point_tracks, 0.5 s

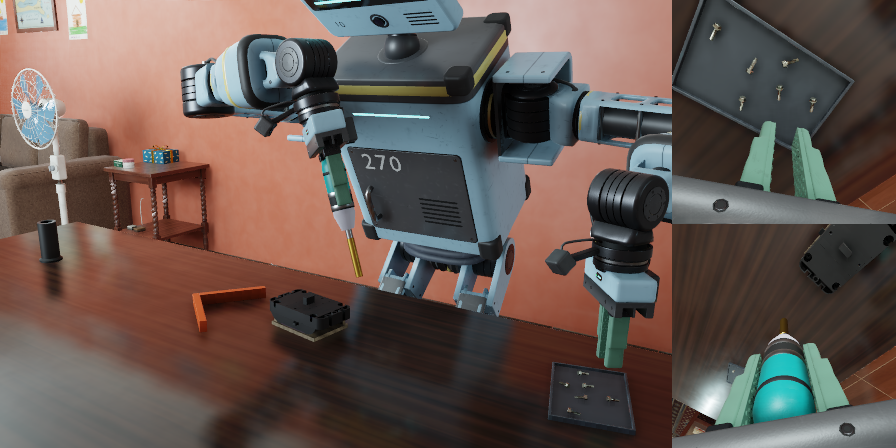R 7 -39 914, 24 97 0, -16 4 99, 35. L 360 171 808, 1 97 25, 5 -25 97, 17. Base. Camera 414, -1 -97 -25
0: (319.8, 118.8, 0.913)
1: (342.6, 195.5, 0.887)
2: (336.5, 198.4, 0.941)
10: (618.6, 265.8, 0.778)
11: (603.5, 346.3, 0.826)
12: (614.2, 359.0, 0.790)
base: (0.000, 0.000, 0.000)

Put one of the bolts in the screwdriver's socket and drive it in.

0: (319.5, 118.3, 0.913)
1: (340.4, 196.0, 0.904)
2: (338.2, 197.0, 0.924)
10: (606.4, 267.3, 0.770)
11: (591.1, 348.7, 0.817)
12: (603.6, 361.5, 0.782)
